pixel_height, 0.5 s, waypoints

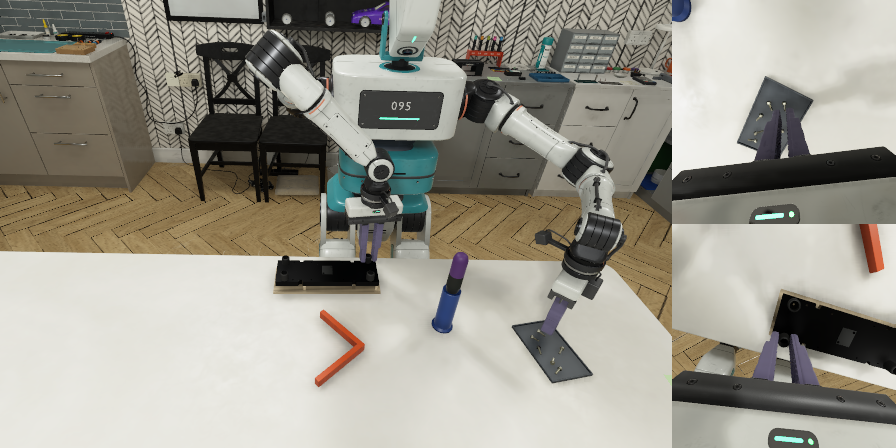R 107 656 782, 0 100 0, -98 0 -17, 19. L 498 676 584, 1 100 0, 68 0 73, 10. Base. Camera 718, 2 58 81, 100 -4 0

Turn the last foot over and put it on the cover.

R367258052500500500481 L549325042500500500499 B500500500
